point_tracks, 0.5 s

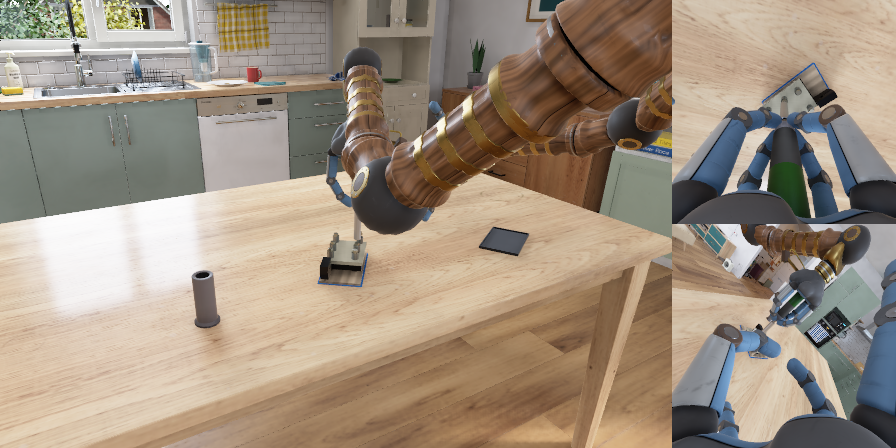R 226 -149 1239, -71 27 -65, -71 -27 65, 19, tips 0 -19 162, 146 0 157, 0 20 163, -146 0 158. L 50 -53 1093, -1 93 37, 0 37 -93, 18, tips 0 20 176, 18 0 176, -1 -17 175, -19 2 176. Base. Camera 524, 0 -93 -38
0: (450.7, 155.7, 1.318)
1: (430.9, 165.7, 1.226)
2: (418.1, 162.7, 1.252)
3: (0.000, -0.019, 0.162)
4: (0.146, 0.000, 0.157)
5: (0.000, 0.020, 0.163)
6: (-0.146, 0.000, 0.158)
10: (358.9, 146.3, 1.049)
11: (357.7, 202.1, 1.076)
12: (357.0, 196.7, 1.111)
13: (0.000, 0.020, 0.176)
14: (0.018, 0.000, 0.176)
15: (-0.001, -0.017, 0.175)
16: (-0.019, 0.002, 0.176)
base: (0.000, 0.000, 0.000)

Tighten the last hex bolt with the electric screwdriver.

0: (450.8, 155.9, 1.318)
1: (431.1, 165.9, 1.226)
2: (418.1, 162.9, 1.252)
5: (0.000, 0.020, 0.162)
6: (-0.145, 0.000, 0.158)
10: (361.6, 140.1, 1.090)
11: (360.2, 193.1, 1.123)
12: (359.8, 190.2, 1.144)
13: (0.000, 0.007, 0.168)
14: (-0.004, 0.000, 0.162)
15: (0.000, 0.003, 0.162)
16: (0.003, 0.000, 0.161)
